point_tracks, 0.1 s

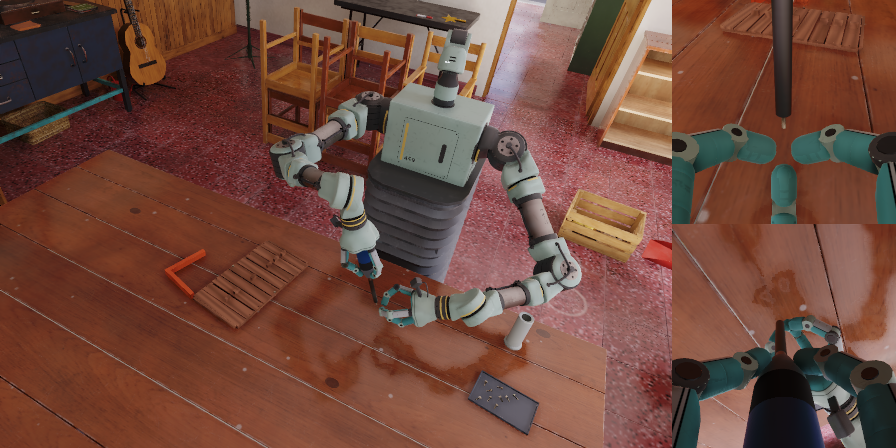R 80 114 1121, 24 78 58, 96 -28 -3, 22, tips 0 -19 146, 15 8 146, -19 8 146. L 121 225 1193, -90 9 42, 9 -92 39, 14, tips 0 15 133, 13 -7 133, -13 -7 132. Base. Camera 997, 8 -77 -64
0: (356.6, 231.6, 1.052)
1: (359.0, 270.7, 1.122)
2: (374.9, 266.1, 1.121)
3: (0.000, -0.019, 0.146)
4: (0.015, 0.008, 0.146)
5: (-0.019, 0.008, 0.146)
10: (425.0, 306.9, 1.142)
11: (380.8, 301.3, 1.199)
12: (380.2, 313.7, 1.186)
13: (0.000, 0.015, 0.133)
14: (0.013, -0.007, 0.133)
15: (-0.013, -0.007, 0.132)
base: (0.000, 0.000, 0.000)

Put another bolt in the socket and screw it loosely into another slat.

0: (356.0, 231.2, 1.052)
1: (361.3, 269.5, 1.122)
2: (371.5, 266.5, 1.121)
3: (-0.002, 0.003, 0.134)
4: (-0.005, -0.004, 0.133)
5: (0.009, -0.011, 0.126)
10: (425.2, 306.9, 1.142)
11: (381.0, 301.2, 1.199)
12: (380.4, 313.8, 1.185)
15: (-0.013, -0.008, 0.132)
